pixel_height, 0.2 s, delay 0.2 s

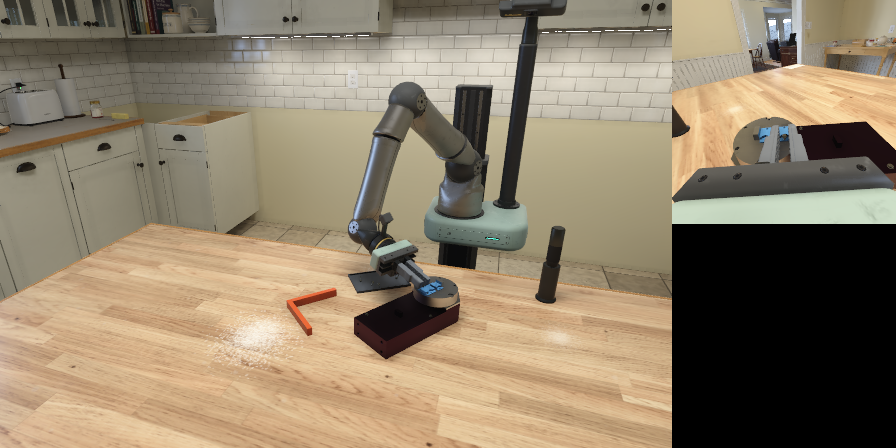R 188 515 893, 56 25 -79, -81 -1 -58, 12. Base. Camera 608, -1 38 92, 100 2 0

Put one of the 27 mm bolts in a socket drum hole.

R420279094 B500500500
